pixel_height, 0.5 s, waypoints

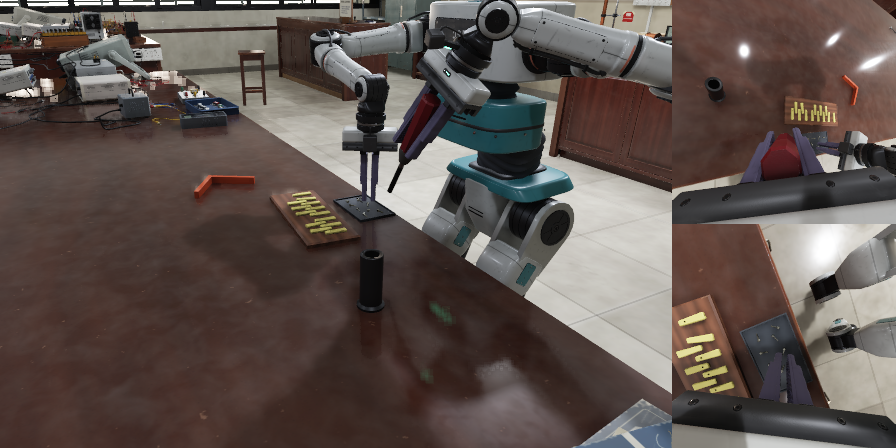R 80 454 1200, 0 100 0, 100 0 -8, 10. L 129 251 925, -46 85 26, -45 -48 75, 33. Base. Camera 489, 0 40 91, 100 0 0

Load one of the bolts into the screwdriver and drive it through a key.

R366201016500505500501 L406143238500500500467 B500500500
